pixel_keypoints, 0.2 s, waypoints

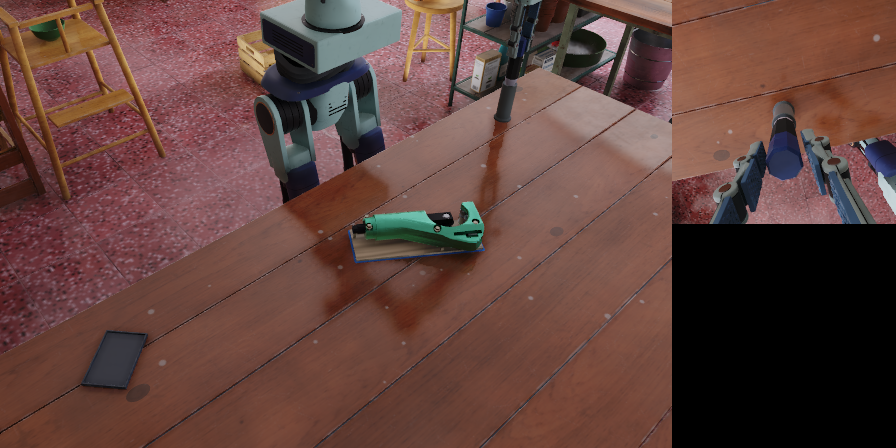R 465 -453 1483, -1 74 67, -73 46 -51, 42. Base. Camera 880, 0 -74 -68

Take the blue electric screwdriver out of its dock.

R688176511685239510672250511 B500500500
